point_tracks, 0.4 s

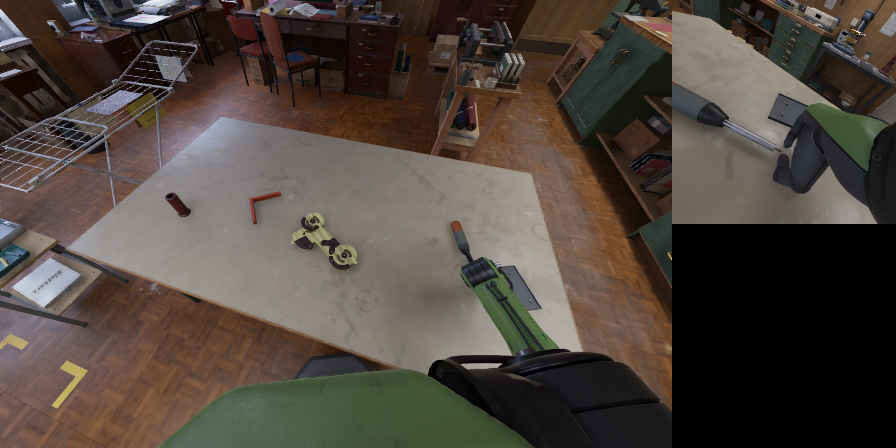R 461 191 737, 1 43 90, 100 -2 0, 5, tips 18 33 106, 18 61 108, 7 44 70, -10 41 63. Base. Head -5 54. Camera 1481, 0 -59 -81
0: (499.2, 272.8, 0.629)
1: (471.4, 281.2, 0.737)
2: (479.0, 281.0, 0.737)
3: (0.018, 0.033, 0.106)
4: (0.018, 0.061, 0.108)
5: (0.007, 0.044, 0.070)
6: (-0.010, 0.041, 0.063)
base: (0.000, 0.000, 0.000)
head: (-0.086, 0.941)

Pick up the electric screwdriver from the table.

0: (503.8, 268.5, 0.606)
1: (475.8, 277.8, 0.714)
2: (483.9, 277.4, 0.714)
3: (0.017, 0.032, 0.106)
4: (0.018, 0.062, 0.108)
5: (0.007, 0.043, 0.074)
6: (-0.010, 0.040, 0.066)
